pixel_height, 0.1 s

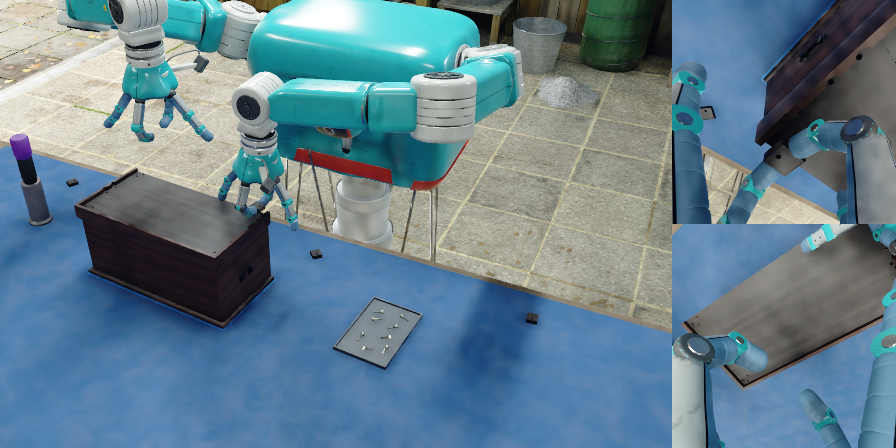R -293 547 1068, 0 100 0, -28 0 -96, 34, tips 0 -24 111, 92 0 112, 0 24 111, -90 0 114. L -134 684 1049, -7 100 3, -50 -1 -87, 13, tips 0 14 110, 76 0 122, 0 -13 111, -76 0 122. Base. Camera 837, 0 56 83, 100 0 0

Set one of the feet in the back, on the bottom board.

R157133290500500500501t500500500i504500496m500500500r496500496 L256210151500500500487t500493495i501500499m500513491r500500500 B500500500
